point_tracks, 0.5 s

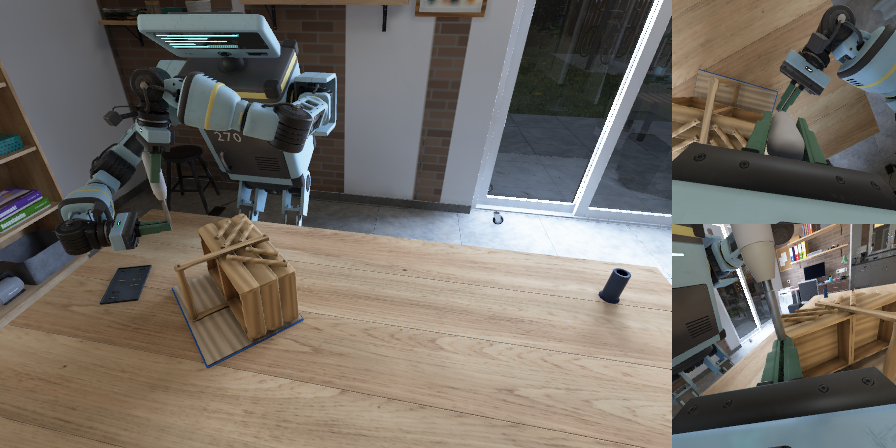R -447 4 956, 96 -13 26, 29 52 -80, 3. L -443 -119 876, -20 90 39, -61 -43 67, 33. Base. Camera 1468, 0 -84 -54
0: (114.8, 230.9, 0.925)
1: (165.9, 222.4, 0.966)
2: (165.2, 226.9, 0.947)
10: (151.6, 123.8, 0.829)
11: (148.5, 170.1, 0.894)
12: (154.5, 177.6, 0.858)
base: (0.000, 0.000, 0.000)

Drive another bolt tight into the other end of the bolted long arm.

0: (114.6, 230.3, 0.924)
1: (165.8, 221.4, 0.965)
2: (165.0, 226.3, 0.945)
10: (151.5, 122.7, 0.828)
11: (150.4, 171.4, 0.882)
12: (152.6, 174.2, 0.869)
